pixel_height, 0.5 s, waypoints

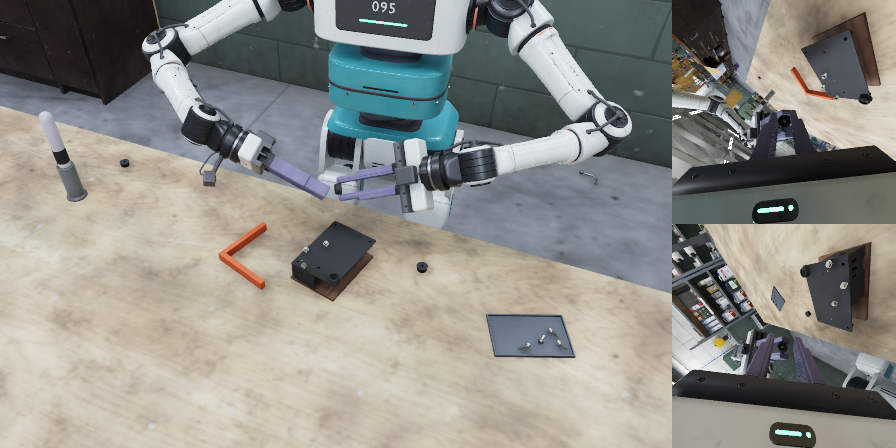R -33 720 859, 87 41 -27, -12 71 70, 36. L 14 720 867, -88 41 26, 12 71 -70, 23. Base. Camera 918, 0 68 73, 100 1 0

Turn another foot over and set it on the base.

R329189198 L344187199500500500478 B500500500
